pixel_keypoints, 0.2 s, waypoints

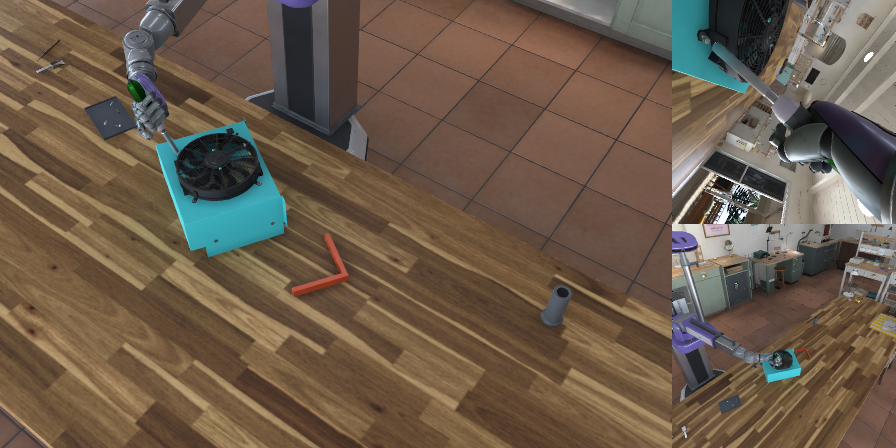R -435 -196 1548, -41 83 -36, 90 31 -31, 0, tips 35 65 102, 18 32 75, 5 29 74, -8 26 69, -18 29 64. Base. Camera 1344, 0 -63 -77

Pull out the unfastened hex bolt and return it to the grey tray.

R325280480293342480300345480t499502499i500499498m500501499r499500499l502500494 B500501500
